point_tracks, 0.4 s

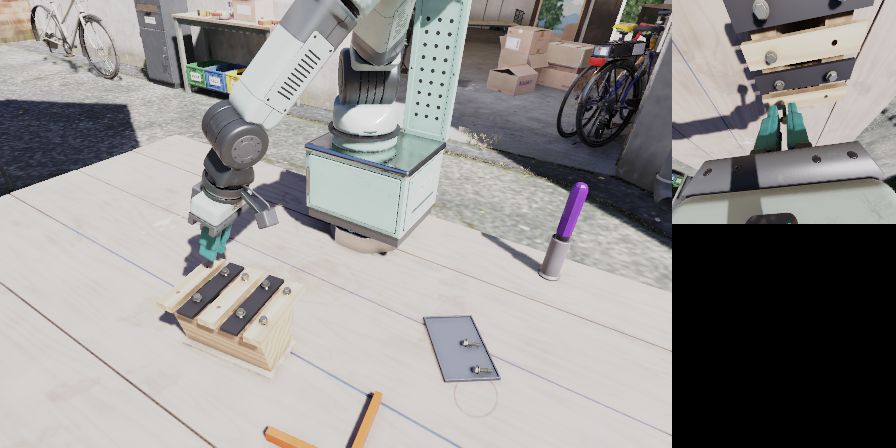R -209 40 724, -31 73 61, -39 48 -78, 14. Camera 596, 2 -85 -53
0: (222.8, 191.7, 0.651)
1: (217.9, 241.6, 0.737)
2: (205.6, 252.0, 0.711)

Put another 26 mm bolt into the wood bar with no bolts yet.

0: (221.0, 199.3, 0.663)
1: (212.3, 248.2, 0.744)
2: (204.9, 254.4, 0.728)
